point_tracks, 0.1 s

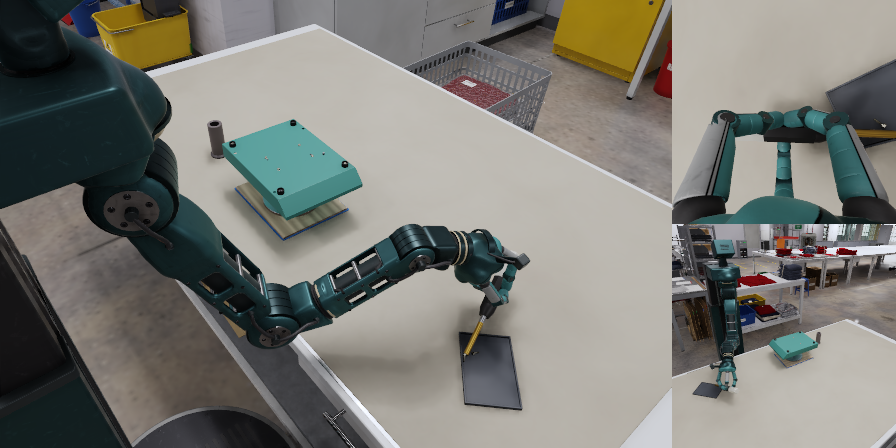R 316 126 975, 60 58 55, -73 68 8, 16, tips 0 -8 143, 6 4 144, -29 17 153. Base. Camera 813, 1 -74 -67
0: (473.5, 255.2, 0.909)
1: (509.4, 283.3, 0.973)
2: (495.2, 295.9, 0.976)
3: (0.000, -0.008, 0.143)
4: (0.006, 0.004, 0.144)
5: (-0.029, 0.017, 0.153)
base: (0.000, 0.000, 0.000)

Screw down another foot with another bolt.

0: (474.4, 260.1, 0.900)
1: (507.6, 290.8, 0.965)
2: (499.1, 298.3, 0.967)
3: (0.000, -0.004, 0.141)
4: (-0.007, -0.003, 0.134)
5: (0.010, -0.005, 0.129)
